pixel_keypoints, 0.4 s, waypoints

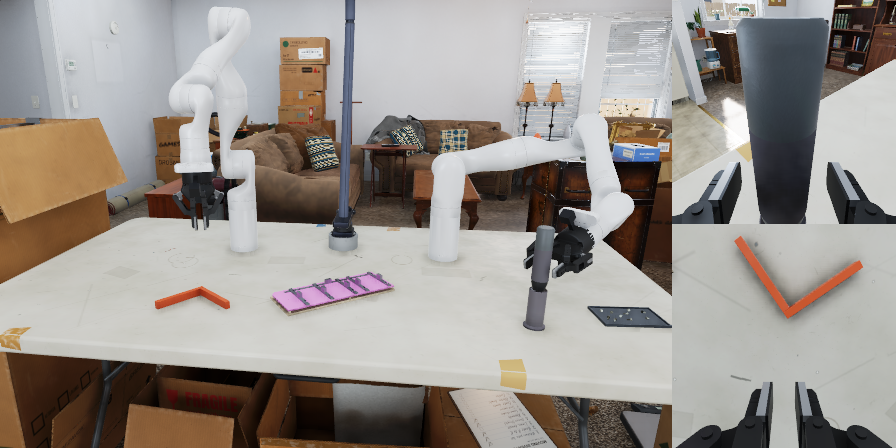R -357 -10 1291, 0 96 27, -98 5 -18, 17. L 467 95 1103, -77 41 -48, -60 -23 77, 62. Camera 542, 0 -96 -28

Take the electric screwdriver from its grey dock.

R361426500 L732528498688556497721572497
